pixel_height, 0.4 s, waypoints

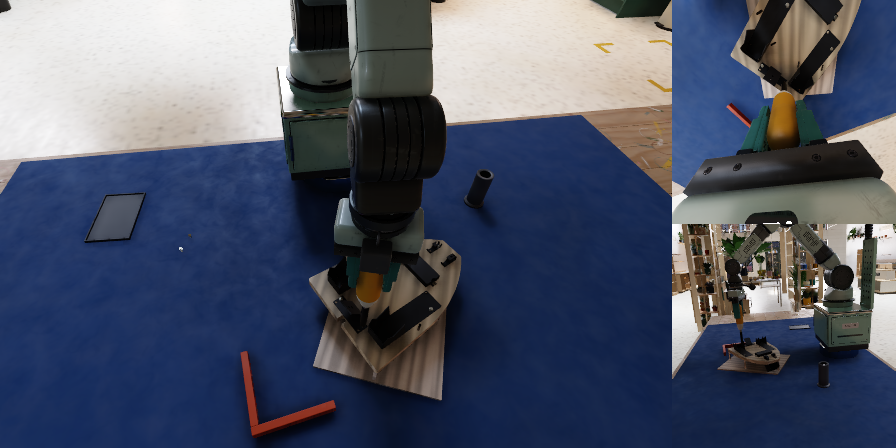R 53 408 262, 0 100 1, 99 0 -15, 35. Camera 633, 1 75 66, 100 -2 0

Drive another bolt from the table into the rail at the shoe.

R369277222500500500466
